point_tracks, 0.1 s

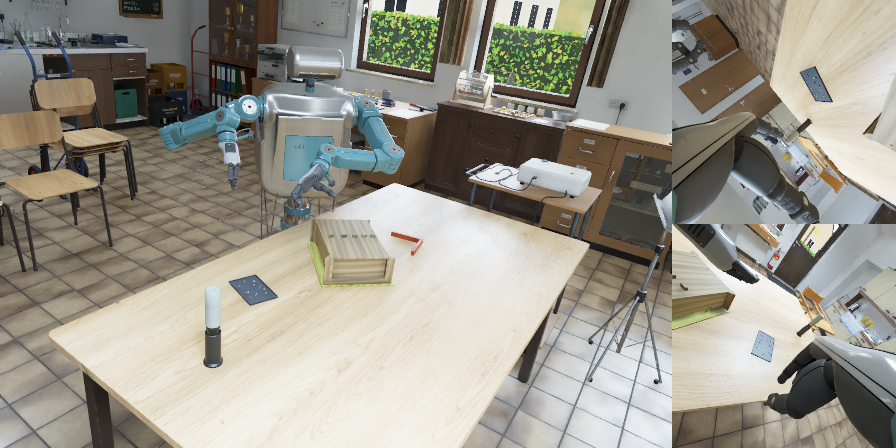R -350 -137 1692, -10 91 40, 26 41 -87, 9, tips 15 29 124, 15 64 126, 6 44 74. L -63 -79 1598, 36 61 -71, 93 -27 25, 96, tips 16 12 123, 21 -106 124, 4 -106 125. Base. Camera 841, 10 -91 -40
0: (232.5, 148.3, 1.644)
1: (231.5, 181.1, 1.704)
2: (232.2, 184.1, 1.679)
3: (0.015, 0.029, 0.124)
4: (0.015, 0.064, 0.126)
5: (0.006, 0.044, 0.074)
10: (303.6, 177.9, 1.683)
11: (332.4, 193.7, 1.612)
12: (298.3, 203.1, 1.584)
13: (0.016, 0.012, 0.123)
14: (0.021, -0.106, 0.124)
15: (0.004, -0.106, 0.125)
base: (0.000, 0.000, 0.000)

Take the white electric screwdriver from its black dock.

0: (232.4, 148.3, 1.643)
1: (231.5, 181.2, 1.704)
2: (232.2, 184.1, 1.679)
10: (303.4, 178.0, 1.683)
11: (332.3, 193.8, 1.612)
12: (298.3, 203.1, 1.584)
13: (0.015, 0.012, 0.123)
15: (0.004, -0.107, 0.125)
base: (0.038, -0.048, 0.032)
